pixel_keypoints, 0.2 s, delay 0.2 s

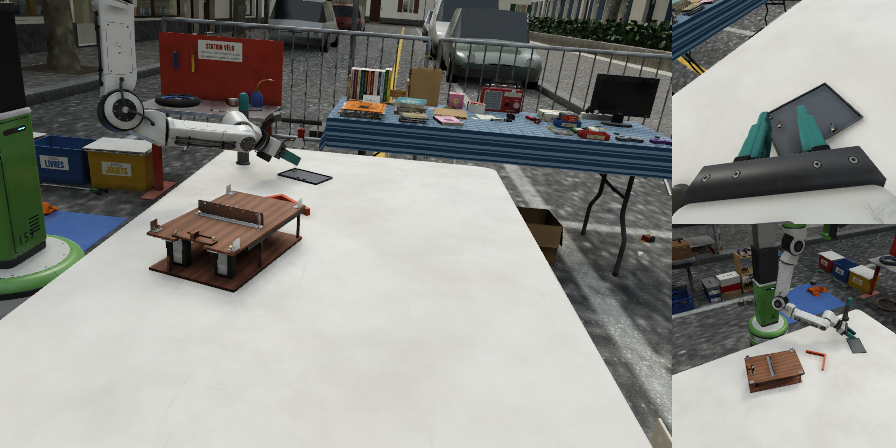R -139 -207 1745, 65 32 69, 59 35 -72, 38. Base. Camera 1266, 7 -93 -36

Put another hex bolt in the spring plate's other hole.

R428378512451396512461402513 B500500500
